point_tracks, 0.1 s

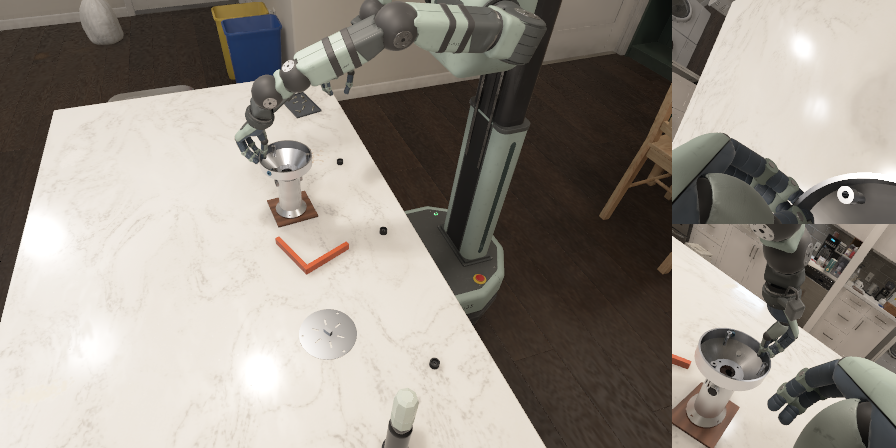R 5 -336 1158, 1 91 42, -95 14 -28, 30, tips 13 18 104, 20 61 105, 5 60 105, -9 34 55. L -189 -171 1146, 23 71 66, 91 7 -40, 0, tips 13 -30 103, 18 -41 104, 3 -40 105, -10 -38 103. Base. Camera 1613, -1 -71 -70
0: (336.9, 37.8, 1.108)
1: (346.5, 88.7, 1.165)
2: (327.6, 89.7, 1.151)
3: (0.013, 0.018, 0.104)
4: (0.020, 0.061, 0.105)
5: (0.005, 0.060, 0.105)
6: (-0.009, 0.034, 0.055)
10: (241.3, 111.8, 1.067)
11: (262.3, 154.1, 1.142)
12: (255.5, 153.9, 1.150)
13: (0.013, -0.030, 0.103)
14: (0.018, -0.041, 0.104)
15: (0.003, -0.040, 0.105)
16: (-0.010, -0.038, 0.103)
base: (0.000, 0.000, 0.000)

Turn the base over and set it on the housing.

0: (337.0, 37.7, 1.108)
1: (346.5, 88.6, 1.165)
2: (327.6, 89.7, 1.151)
6: (-0.009, 0.034, 0.056)
10: (241.1, 112.2, 1.068)
11: (262.6, 154.3, 1.143)
12: (255.7, 154.3, 1.151)
13: (0.015, -0.059, 0.088)
14: (0.016, -0.025, 0.096)
15: (0.005, -0.028, 0.097)
16: (-0.010, -0.039, 0.102)
